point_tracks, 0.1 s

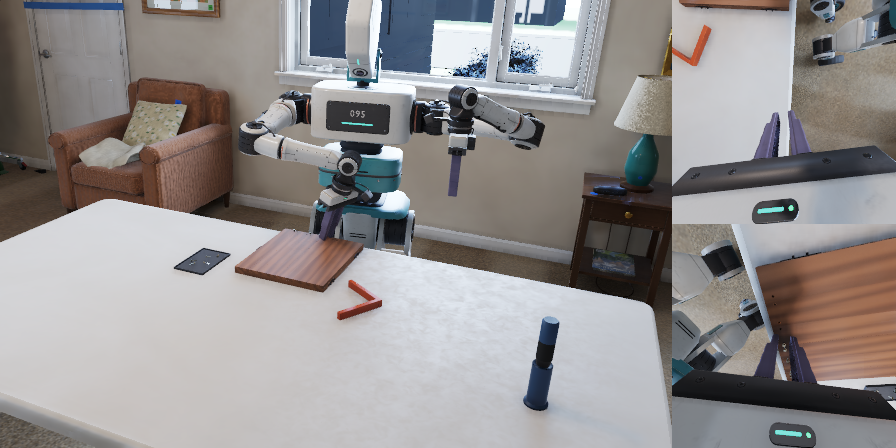R -30 32 1880, -27 80 54, -65 26 -71, 20. L 326 -94 1686, -3 93 37, 21 -36 91, 16. Base. Camera 767, 3 -93 -37
0: (336.0, 201.6, 1.815)
1: (329.8, 231.5, 1.894)
2: (321.1, 234.9, 1.865)
10: (456.5, 147.5, 1.641)
11: (452.1, 187.5, 1.702)
12: (451.6, 191.4, 1.670)
base: (0.000, 0.000, 0.000)

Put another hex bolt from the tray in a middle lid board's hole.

0: (336.0, 201.9, 1.817)
1: (329.8, 231.6, 1.896)
2: (321.1, 235.2, 1.867)
10: (456.5, 147.5, 1.641)
11: (452.0, 187.4, 1.702)
12: (451.6, 191.4, 1.670)
